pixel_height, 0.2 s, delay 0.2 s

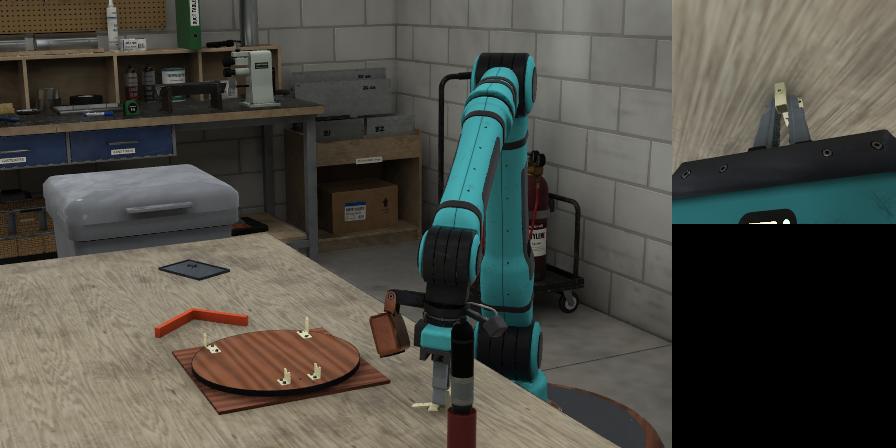R 153 616 1447, -5 100 2, -36 0 -93, 11. Camera 644, 0 23 97, 100 2 0

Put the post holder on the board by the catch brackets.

R421371062503514502489
